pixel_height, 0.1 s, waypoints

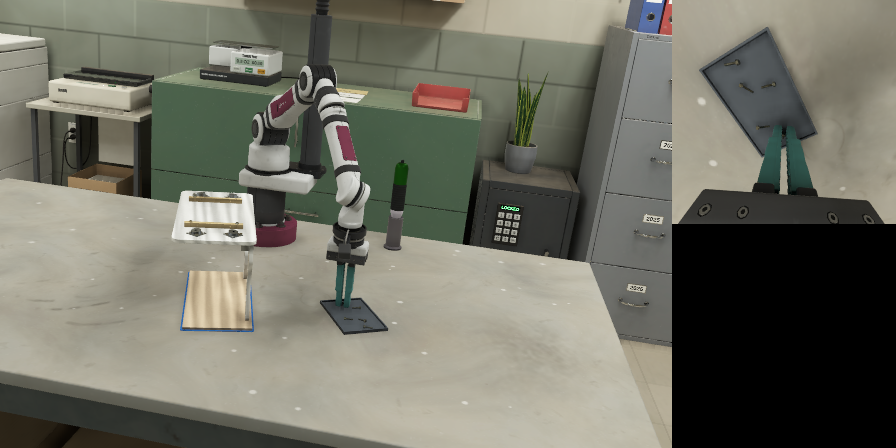R 73 653 1434, 1 100 7, -98 0 21, 6. Camera 669, 3 32 95, 100 -9 0

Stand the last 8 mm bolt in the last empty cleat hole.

R342300015500498501494
